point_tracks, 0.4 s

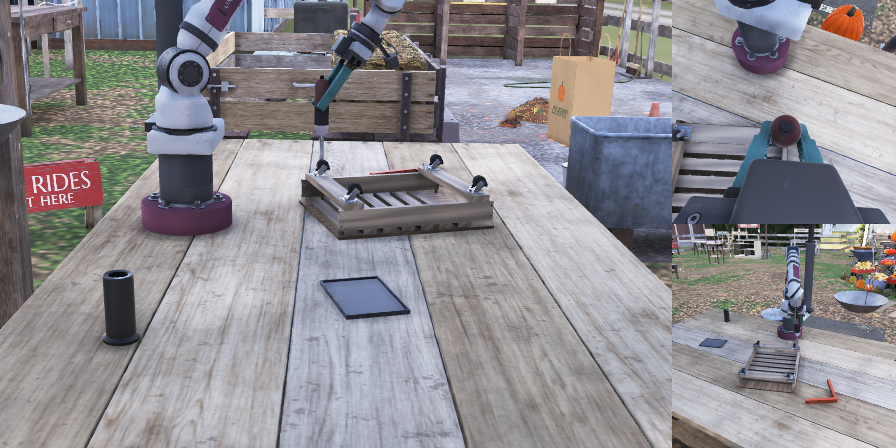R -31 -245 1765, -56 82 8, -28 -28 92, 29. Camera 475, 2 -96 -28
0: (353.4, 51.7, 1.755)
1: (323.0, 103.4, 1.742)
2: (316.6, 99.7, 1.787)

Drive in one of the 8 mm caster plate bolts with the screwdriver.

0: (352.4, 51.7, 1.757)
1: (320.0, 102.2, 1.757)
2: (317.4, 100.7, 1.775)
